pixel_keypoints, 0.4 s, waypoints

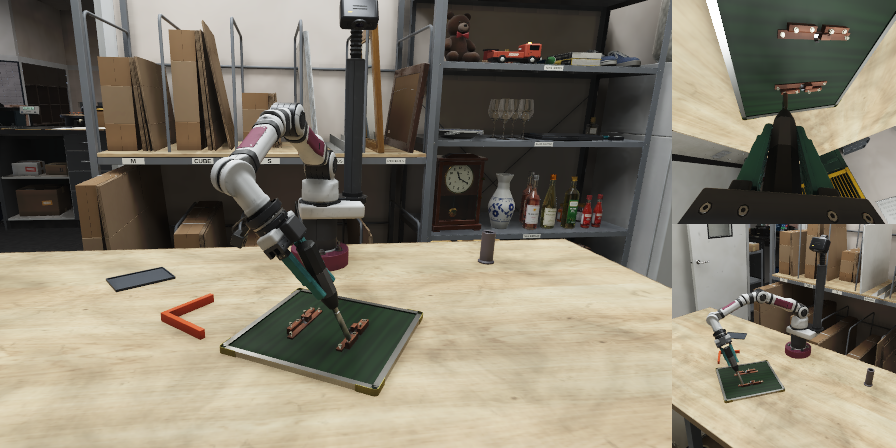R -23 108 804, 61 76 22, 36 -52 77, 33. Camera 1212, 2 -97 -25

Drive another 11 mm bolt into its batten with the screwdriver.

R461482502491573512497565483
